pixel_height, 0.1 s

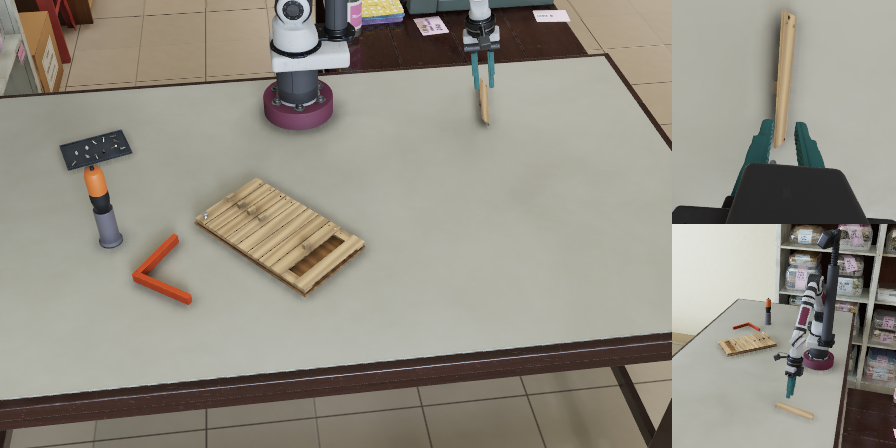R 347 1046 1644, 17 99 -3, 98 -17 -11, 23. Camera 1130, 0 67 74, 100 1 0

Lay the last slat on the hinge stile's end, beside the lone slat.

R483080083501498499500
